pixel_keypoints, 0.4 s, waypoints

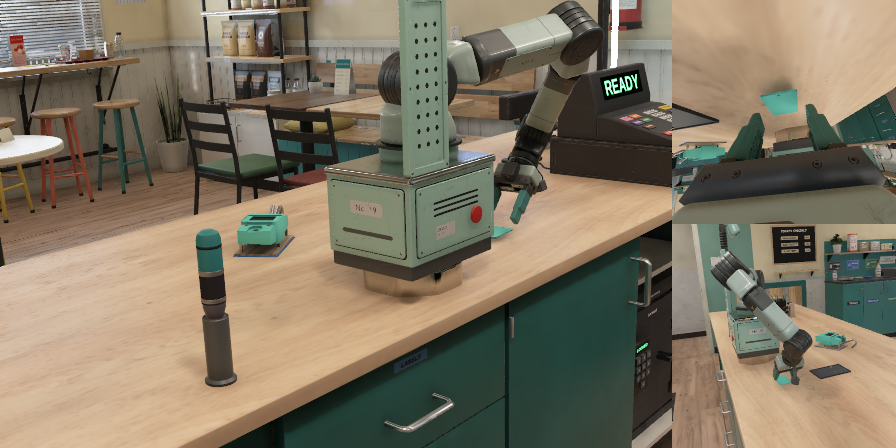R 372 -20 1970, -40 86 -31, 76 13 -63, 59. Camera 552, -5 -97 -26

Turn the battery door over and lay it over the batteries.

R681435504648499504679505504
